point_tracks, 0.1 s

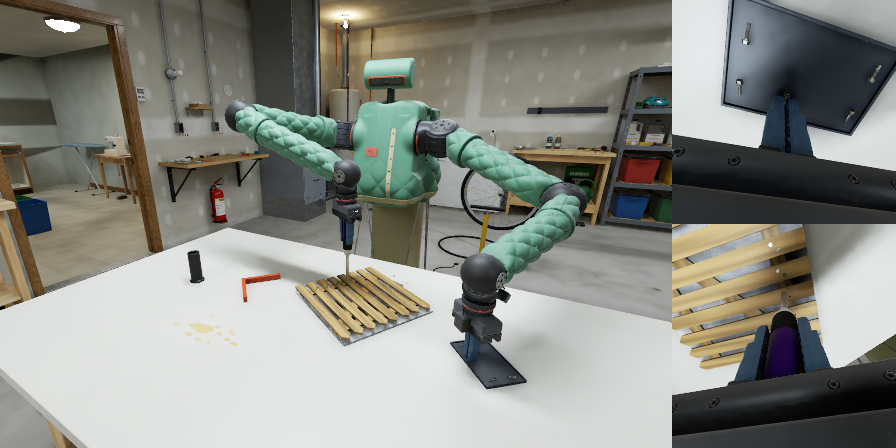R 35 48 1046, 2 95 31, -45 -27 85, 29. L 314 304 758, 1 95 31, 24 30 -92, 2. Base. Camera 539, 0 -95 -31
0: (345.5, 201.7, 1.009)
1: (349.5, 240.4, 1.025)
2: (342.1, 235.7, 1.067)
10: (476.2, 308.6, 0.721)
11: (472.9, 356.7, 0.748)
12: (467.0, 350.3, 0.768)
base: (0.000, 0.000, 0.000)

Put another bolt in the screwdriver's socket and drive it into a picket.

0: (345.4, 201.6, 1.009)
1: (348.8, 239.8, 1.030)
2: (342.9, 236.0, 1.063)
10: (476.5, 306.7, 0.719)
11: (474.1, 355.9, 0.743)
12: (466.5, 347.9, 0.769)
